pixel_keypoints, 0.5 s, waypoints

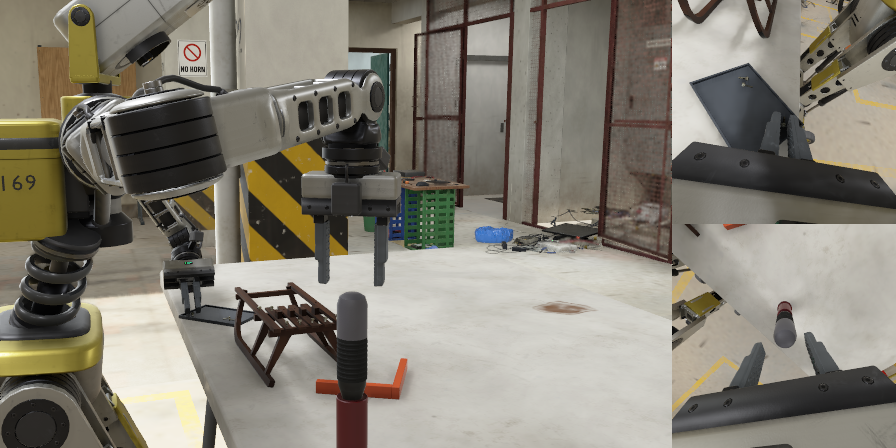R 18 60 862, 0 99 16, 98 3 -19, 56. L -310 179 1555, 23 69 -69, -96 5 -27, 11. Base. Camera 447, 0 -99 -16

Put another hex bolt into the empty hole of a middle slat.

L352563500349624500364623500
